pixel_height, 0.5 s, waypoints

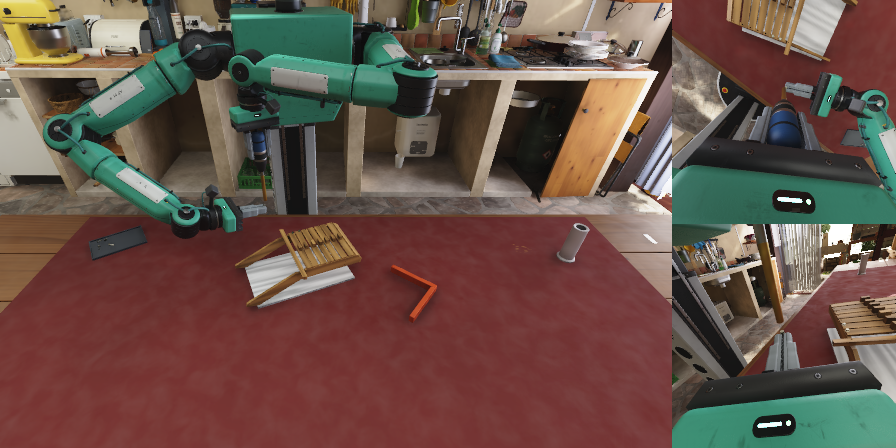R -213 585 855, 84 16 52, 52 1 -85, 2. L -199 409 862, 0 100 0, -85 0 -52, 36. Base. Camera 700, 0 60 80, 100 -1 0

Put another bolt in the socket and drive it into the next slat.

R260208116500500500499 L257156279500500500464 B500500500
